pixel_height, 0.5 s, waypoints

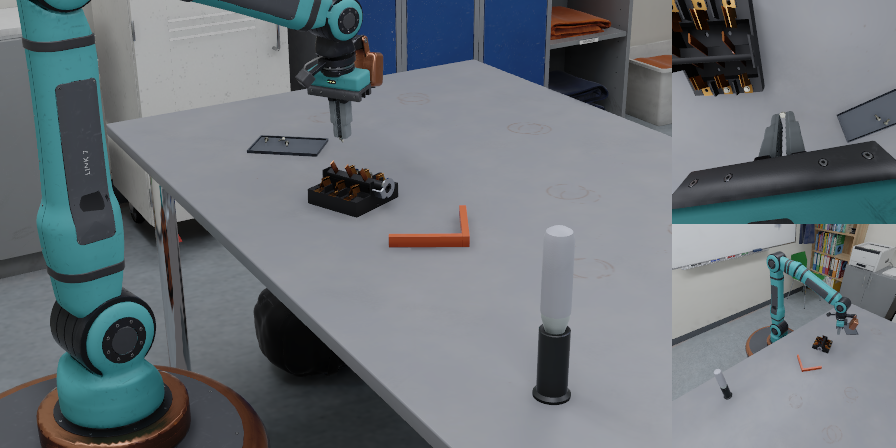R -11 670 1995, 4 100 9, -86 -1 51, 7. Base. Camera 764, -1 40 92, 100 3 0

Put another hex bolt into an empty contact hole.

R386147084458517529498 B500500500
